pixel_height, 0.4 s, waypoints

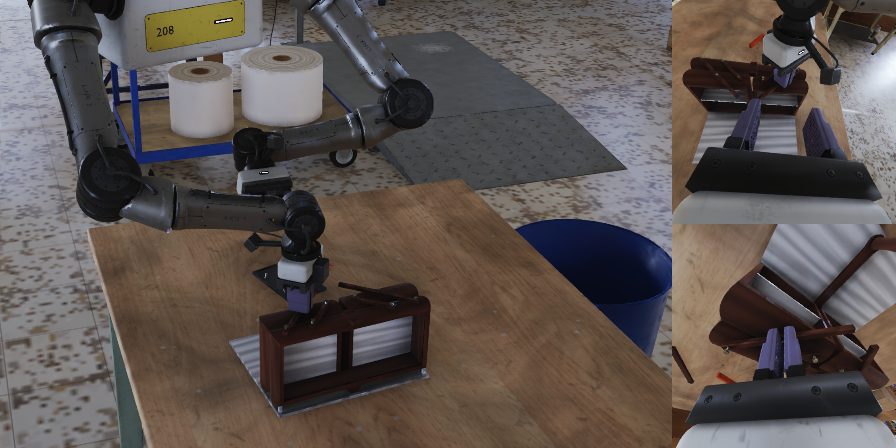R -41 995 1594, 0 100 0, 32 0 95, 6. L -94 900 1749, 32 36 -88, -94 1 -34, 54. Base. Camera 1174, 1 46 89, 100 -2 0

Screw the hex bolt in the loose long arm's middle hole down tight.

R300302179500612499494 L275214275500500500500 B500500500
